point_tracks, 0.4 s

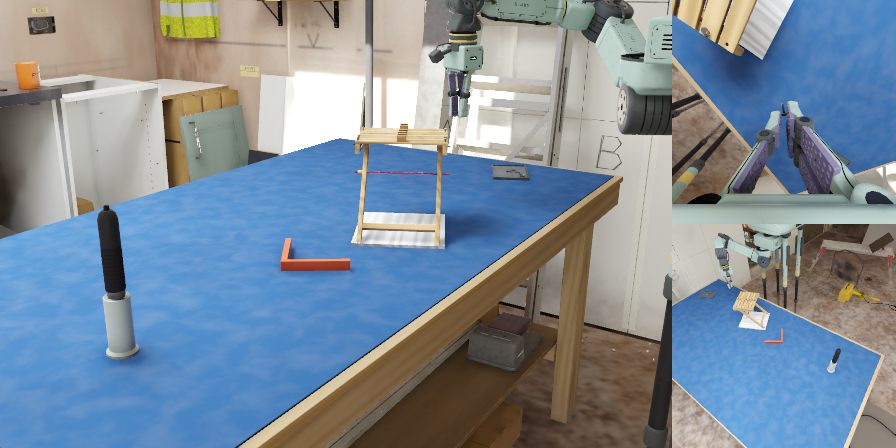R 290 -267 1721, 2 95 32, -42 -28 86, 6. Base. Camera 529, -1 -95 -32
0: (461.6, 55.8, 1.683)
1: (463.0, 109.2, 1.710)
2: (456.6, 107.5, 1.733)
base: (0.000, 0.000, 0.000)

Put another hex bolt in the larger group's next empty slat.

0: (442.6, 52.1, 1.605)
1: (442.2, 108.2, 1.630)
2: (439.7, 106.4, 1.654)
